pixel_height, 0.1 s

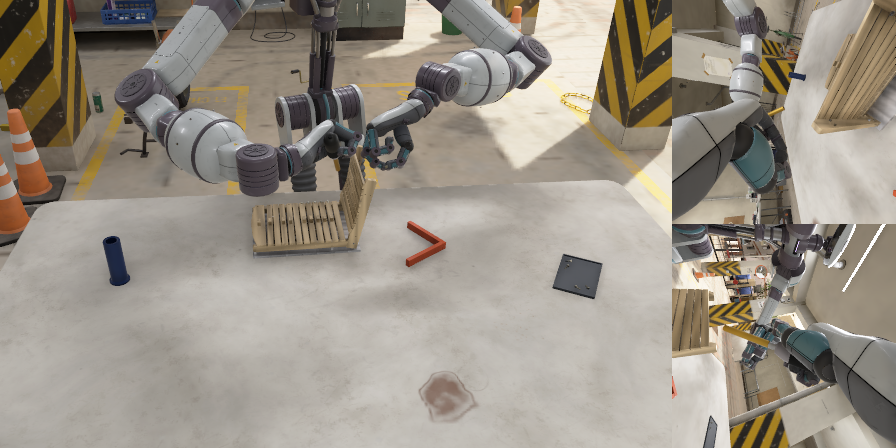R 62 642 1252, 91 41 10, 18 -58 79, 0, tips 86 117 98, 31 58 100, 7 49 87. L 117 710 1329, -4 70 -71, 99 13 7, 0, tips 24 -50 133, 28 -66 135, 9 -56 79. Base. Camera 966, 0 54 84, 100 0 0

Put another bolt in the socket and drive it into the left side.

R373162336509508510500t497501501i500499495m501502494 L369170251496505499501t501495497i501504498m500500500 B500500500
